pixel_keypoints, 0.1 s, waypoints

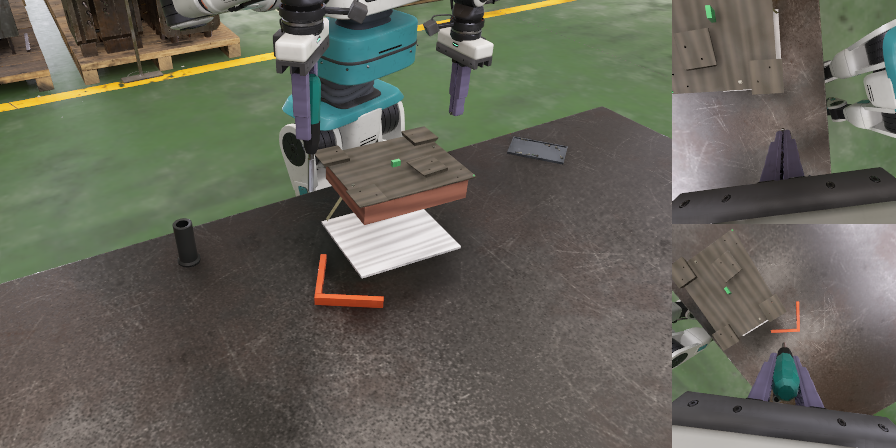R -49 -163 995, 1 80 59, -26 57 -77, 27. L 272 -260 1331, 1 80 60, -49 -52 70, 2. Base. Camera 802, 0 -81 -59

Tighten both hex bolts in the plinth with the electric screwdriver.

R491240520502339504482343532 L616305529609375525613380529 B500500500
